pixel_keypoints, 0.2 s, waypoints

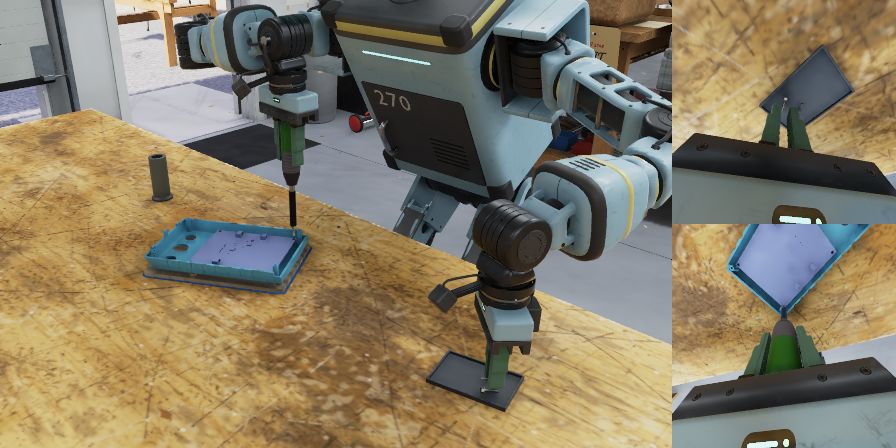R -82 -122 1181, 1 90 44, -66 -32 68, 34. L 211 200 876, 1 90 44, -1 -44 90, 11. Base. Camera 597, -1 -90 -44

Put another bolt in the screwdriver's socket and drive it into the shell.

R451297500461400502447392497 L666619505653720505658742505 B500500500
